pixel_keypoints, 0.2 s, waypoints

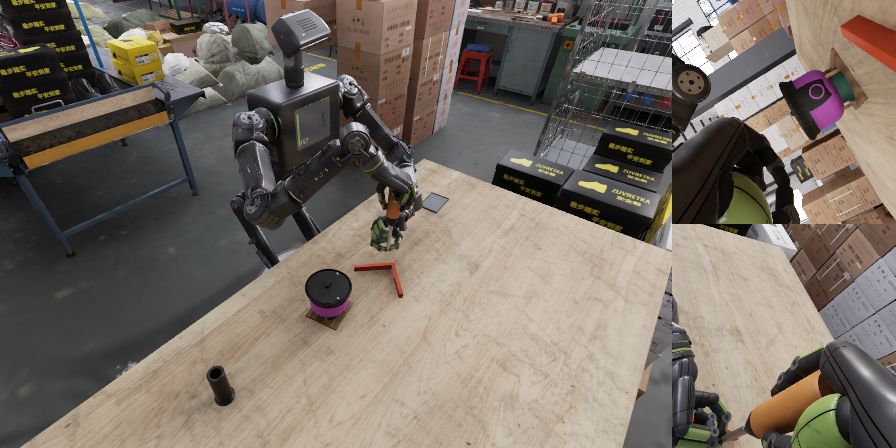R 153 -49 970, 2 77 64, 100 1 -5, 28, tips 14 24 124, 23 67 126, 6 67 125, -10 43 56, -21 41 51. L 149 78 1067, 4 74 -67, 100 -1 5, 0, tips 18 -39 106, 19 -51 108, 6 -45 64, -10 -42 58, -22 -42 52. Base. Camera 884, -1 -77 -64

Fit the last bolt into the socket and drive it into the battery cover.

R560410499551469500563471498t502521494i498488496m500490497r500500500l501499501 L545493500t500497499i500504497m500500500r500500500l501501500 B500500500
